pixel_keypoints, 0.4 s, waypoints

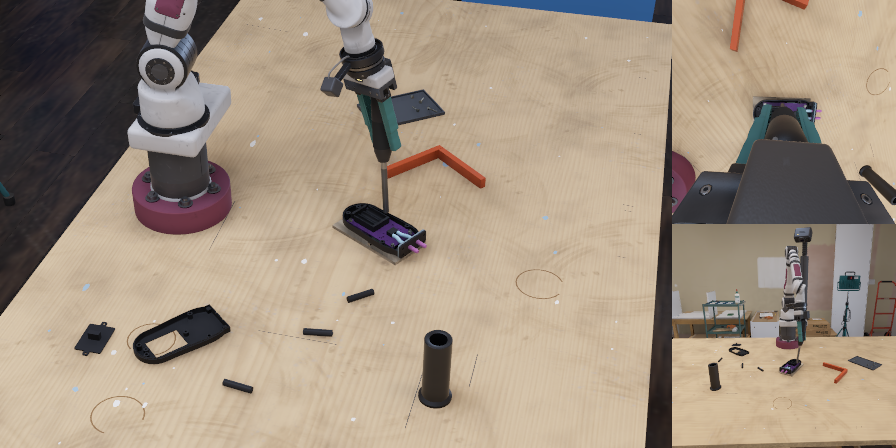R 81 -139 1833, 25 77 59, 68 29 -67, 32. Camera 1160, -1 -80 -60

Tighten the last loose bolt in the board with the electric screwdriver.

R559307469567390472576396484
